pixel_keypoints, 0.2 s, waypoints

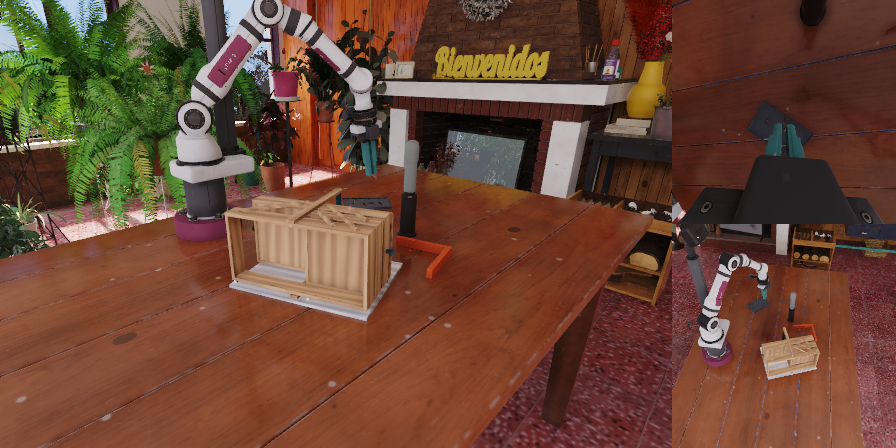R 101 -153 1148, 15 89 43, -87 33 -38, 6. Camera 395, -1 -93 -36

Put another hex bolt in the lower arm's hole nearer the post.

R524351443533412453527415457
